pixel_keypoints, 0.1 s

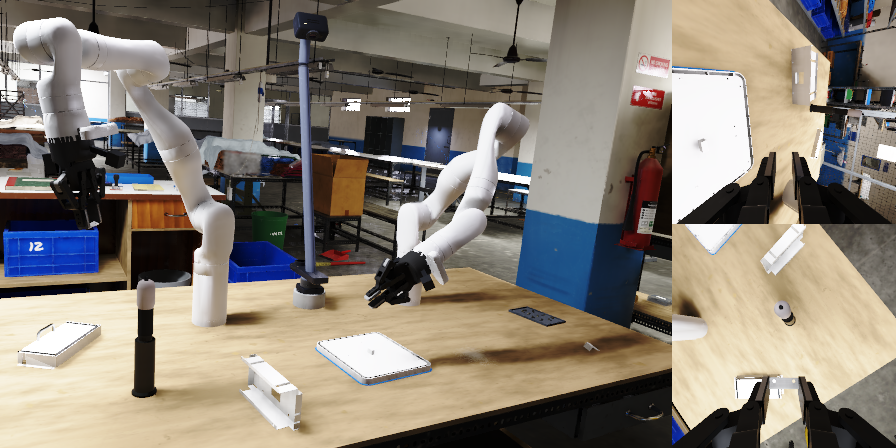R -466 -19 1018, 10 96 27, -17 28 -94, 30. L 96 172 1286, -78 55 -30, -41 -81 -43, 17. Camera 551, 8 -98 -18

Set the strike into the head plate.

R255392509278481498270487527 L579566502538593499541608495
